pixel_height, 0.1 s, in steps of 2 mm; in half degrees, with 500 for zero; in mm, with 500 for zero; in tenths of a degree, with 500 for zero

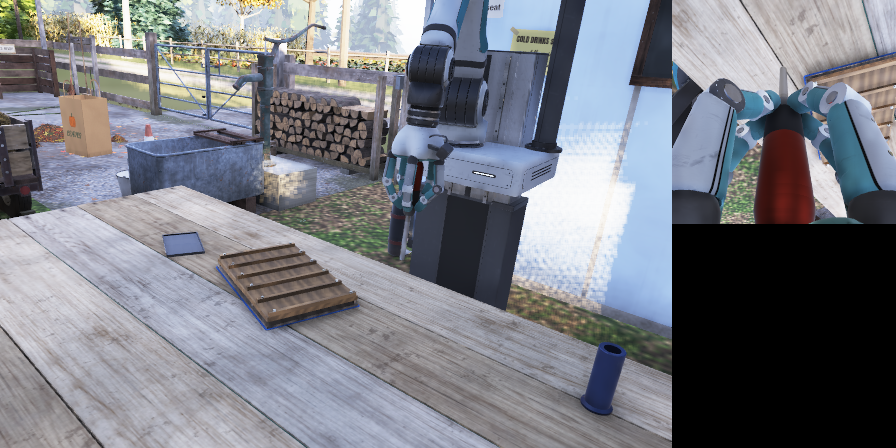R 159 276 894, -5 100 -5, -79 -1 61, 19, tips 0 -19 145, 17 -5 145, 10 14 145, -10 13 145, -16 -5 145. Base. Camera 1293, 2 34 94, 100 -5 0

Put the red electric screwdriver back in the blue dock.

R433209508503473498485t499522485i474510481m484479482r516475478l530505479 B500500500
